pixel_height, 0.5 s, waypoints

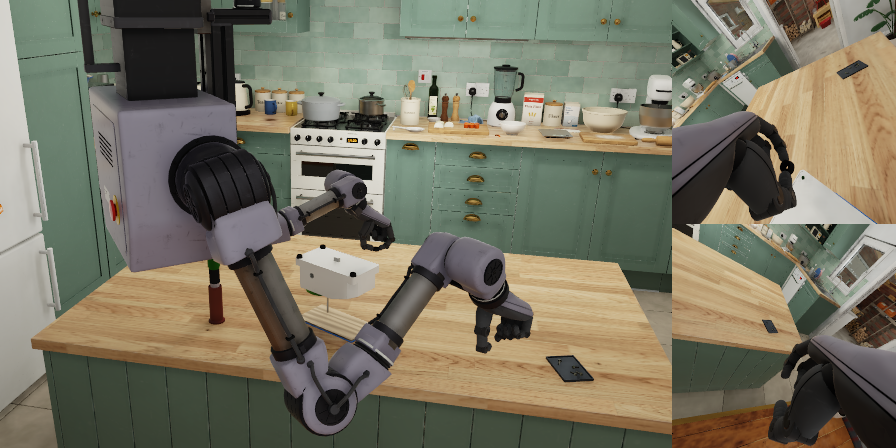R 294 588 1012, 0 100 0, 73 0 68, 17, tips 15 24 108, 23 69 110, 5 44 74, -11 40 66, -27 37 59. L 122 661 1660, 0 100 -1, -92 0 -38, 5, tips 15 -30 108, 22 -57 110, 5 -44 68, -12 -41 61, -27 -38 55. Base. Camera 901, 0 33 94, 100 -1 0

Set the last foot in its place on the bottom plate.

R494346313500500500499t500499500i500499500m500500499r500500500l500500499 L375254225501500500495t501496499i500503499m500500500r500500500l500500501 B500500500
